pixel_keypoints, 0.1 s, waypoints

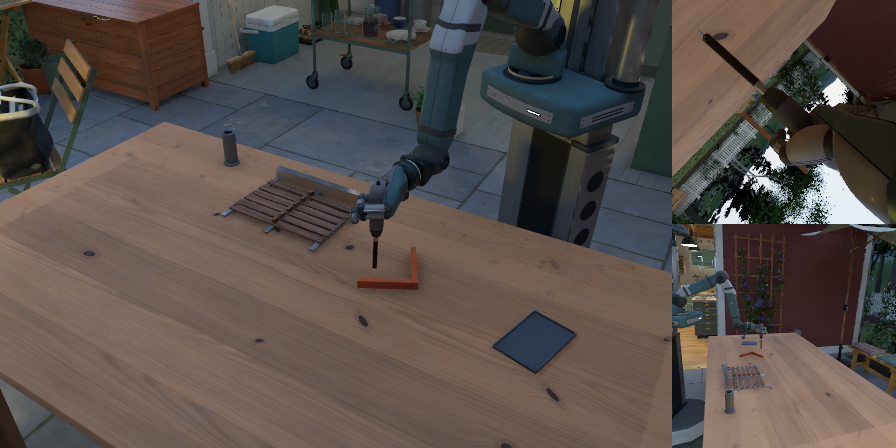R 18 -31 1238, -99 14 -9, 16 60 -78, 0, tips 35 64 102, 20 38 67, 5 36 68. Base. Camera 880, -1 -83 -55

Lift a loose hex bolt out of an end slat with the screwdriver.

R573475501513485500515494500t500502499i501508491m501508490 B500500500
